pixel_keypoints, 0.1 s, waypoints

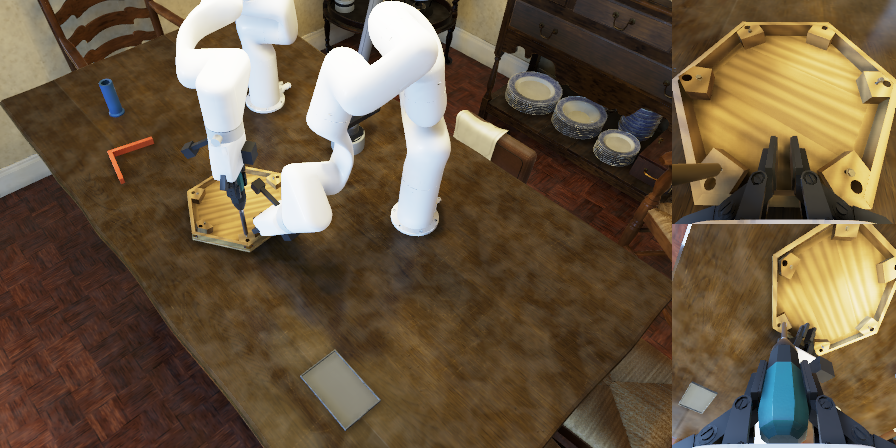R -224 -91 1206, 0 65 76, 21 -75 63, 33. L -185 -11 1374, -54 4 84, 69 -55 47, 13. Camera 1084, 0 -64 -77

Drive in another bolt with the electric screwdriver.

R392377501397447504403429497 L448490502431490501424499504
